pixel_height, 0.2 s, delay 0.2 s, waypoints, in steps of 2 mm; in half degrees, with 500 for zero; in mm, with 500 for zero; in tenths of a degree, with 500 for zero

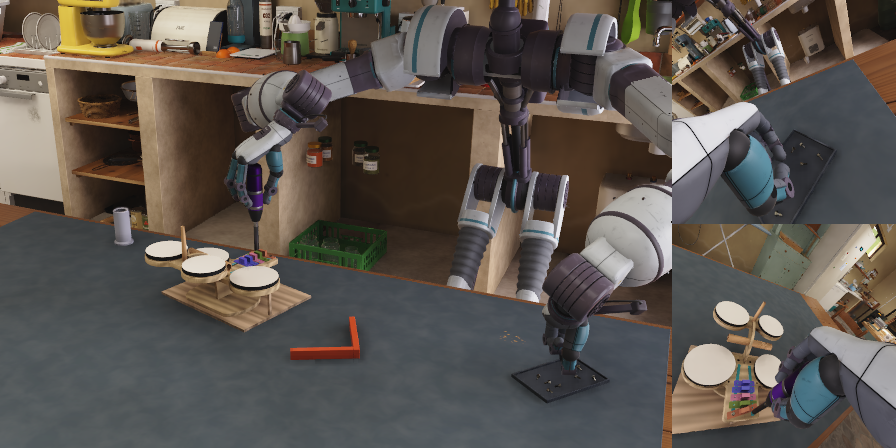R -174 582 1638, -6 100 4, -93 -4 -36, 24, tips 22 36 153, 33 79 154, 9 82 154. L 415 758 1229, 4 100 3, -3 3 -100, 0, tips 24 -45 133, 27 -72 136, 9 -54 93. Base. Camera 1547, 0 37 93, 100 0 0

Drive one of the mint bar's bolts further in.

R256196482499466500485t501523493i499494498m499485494 L562364395500499500500i500500500m500499499 B501500500
